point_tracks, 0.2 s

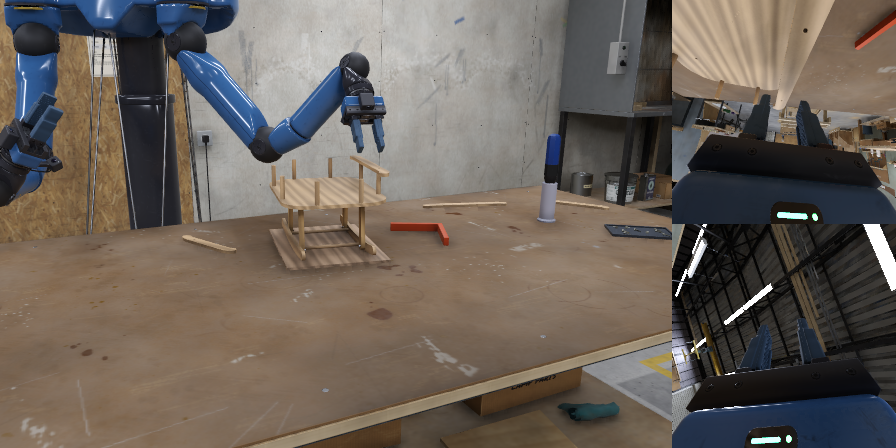R -565 -232 1134, 64 -72 -25, -52 -66 54, 38. L 79 -180 1311, 15 90 -40, 97 -6 23, 38. Base. Camera 406, 0 -96 -26
0: (18.9, 151.3, 1.164)
1: (53.2, 113.7, 1.118)
2: (45.7, 97.6, 1.149)
10: (360.4, 101.5, 1.359)
11: (381.5, 144.1, 1.318)
12: (357.1, 144.9, 1.304)
base: (0.000, 0.000, 0.000)

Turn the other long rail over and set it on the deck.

0: (18.8, 151.4, 1.164)
1: (53.2, 113.8, 1.118)
2: (45.7, 97.7, 1.149)
10: (360.7, 95.2, 1.356)
11: (381.7, 137.7, 1.314)
12: (357.2, 138.4, 1.301)
